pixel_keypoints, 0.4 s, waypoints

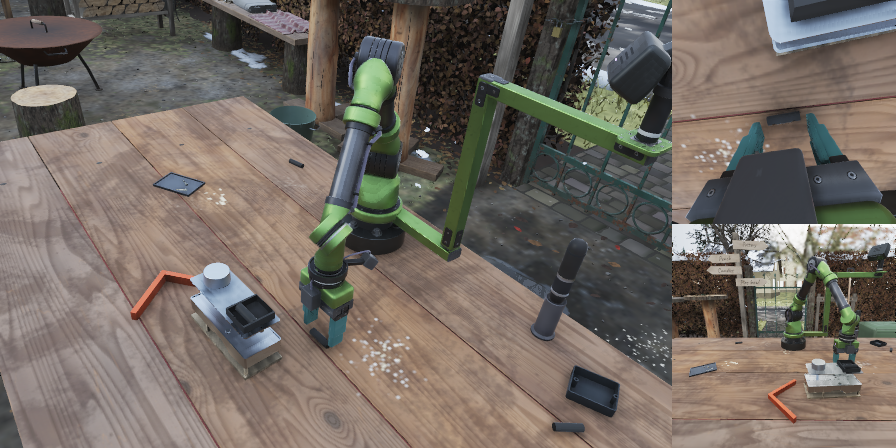R -25 195 993, -7 82 57, -65 -47 59, 62. Camera 756, 7 -82 -56

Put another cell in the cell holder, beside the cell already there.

R490580500492660514480643487
